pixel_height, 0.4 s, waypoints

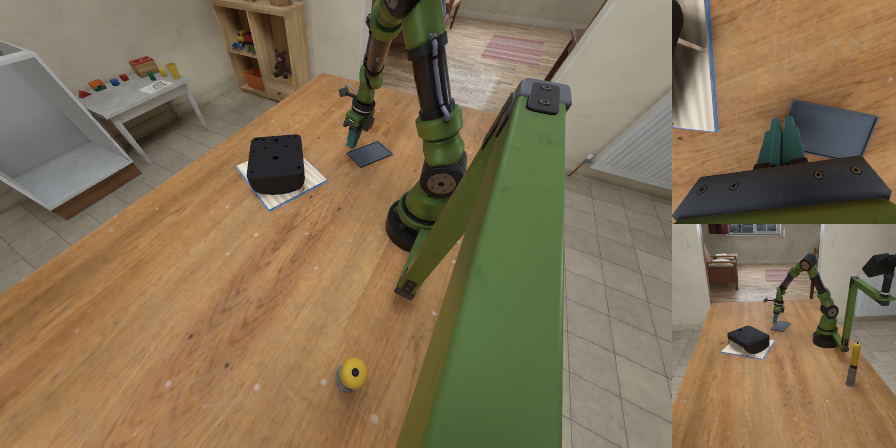R 56 469 690, -18 98 7, 62 6 78, 6. Camera 537, 0 81 59, 100 0 0

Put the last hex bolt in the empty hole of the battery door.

R324132106522478547494
